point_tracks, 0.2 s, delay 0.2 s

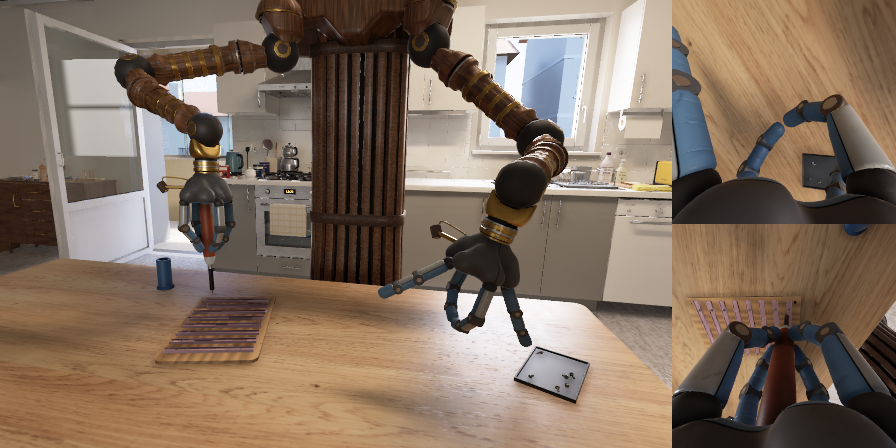R -322 52 956, -2 99 14, 70 -9 71, 22, tips 0 -20 179, 21 1 179, 0 22 178, -21 1 178. L 221 189 716, -34 91 23, 1 -25 97, 5, tips 0 12 163, 145 0 158, 0 -13 162, -144 0 159. Base. Camera 408, 1 -98 -20
0: (206.1, 196.1, 0.939)
1: (199.4, 244.7, 0.941)
2: (215.0, 242.7, 0.971)
3: (0.000, -0.020, 0.179)
4: (0.021, 0.001, 0.179)
5: (0.000, 0.022, 0.178)
6: (-0.021, 0.001, 0.178)
10: (479.2, 266.9, 0.688)
11: (450.1, 319.7, 0.729)
12: (454.0, 326.4, 0.704)
13: (0.000, 0.012, 0.163)
14: (0.145, 0.000, 0.158)
15: (0.000, -0.013, 0.162)
16: (-0.144, 0.000, 0.159)
base: (0.000, 0.000, 0.000)

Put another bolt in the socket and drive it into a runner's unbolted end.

0: (206.4, 199.2, 0.942)
1: (201.9, 247.1, 0.950)
2: (212.1, 245.8, 0.970)
3: (0.000, 0.010, 0.158)
4: (-0.021, 0.000, 0.147)
5: (-0.001, -0.017, 0.149)
6: (0.018, 0.000, 0.149)
10: (517.6, 282.8, 0.670)
11: (497.2, 339.9, 0.709)
12: (504.0, 347.3, 0.684)
14: (0.146, 0.000, 0.158)
16: (-0.147, 0.000, 0.157)
